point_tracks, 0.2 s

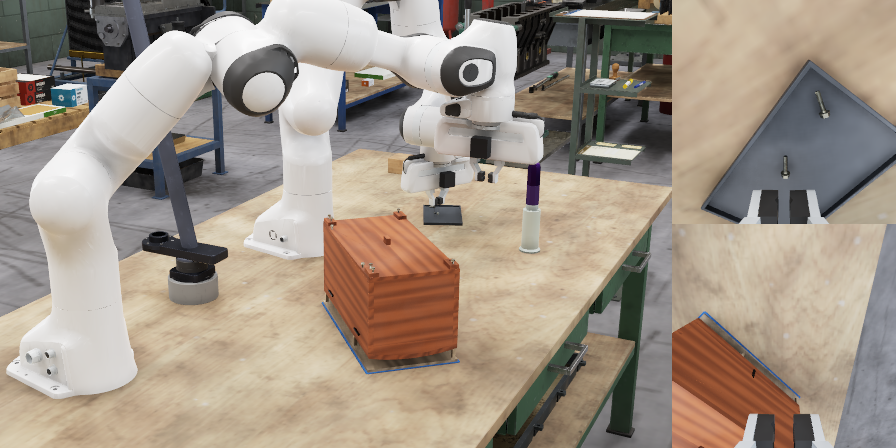R 280 -91 1807, 0 95 32, 89 14 -43, 11. L 254 -61 2442, 1 95 31, 86 -16 48, 7. Camera 757, -1 -95 -32
0: (488.5, 110.9, 1.769)
1: (477.6, 173.3, 1.814)
2: (493.6, 175.3, 1.800)
10: (437.1, 152.6, 2.404)
11: (440.2, 198.2, 2.448)
12: (431.6, 199.8, 2.435)

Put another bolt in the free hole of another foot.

0: (493.5, 111.5, 1.773)
1: (482.3, 174.0, 1.817)
2: (498.6, 175.7, 1.805)
10: (437.1, 152.5, 2.404)
11: (440.4, 198.0, 2.449)
12: (431.3, 199.7, 2.435)
